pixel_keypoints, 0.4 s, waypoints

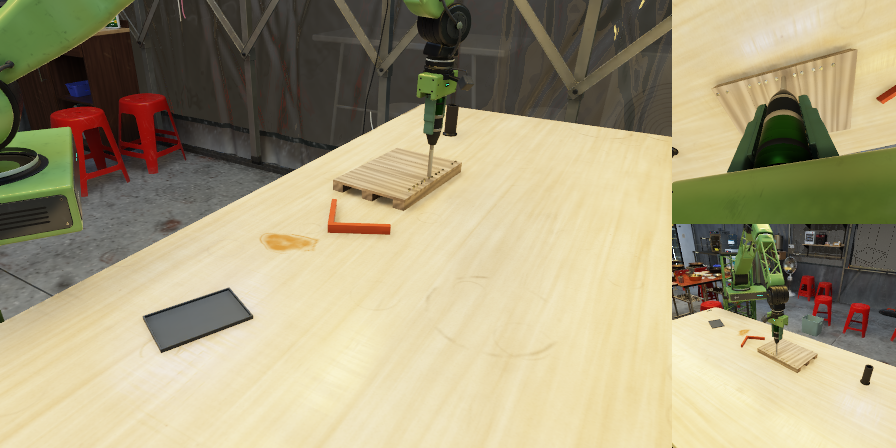R 231 -221 1218, -1 89 45, -60 36 -72, 37. Base. Camera 506, 0 -89 -45

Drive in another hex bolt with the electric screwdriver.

R600286501596361490593363512 B500500500
